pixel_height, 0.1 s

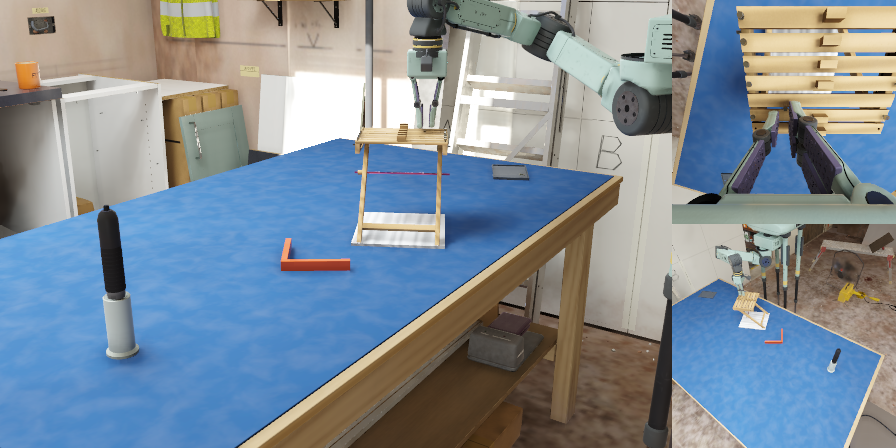R 193 296 1608, 0 100 0, -99 0 14, 12. Base. Camera 529, 0 32 95, 100 1 0

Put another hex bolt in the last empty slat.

R425120230501500500500 B500500500
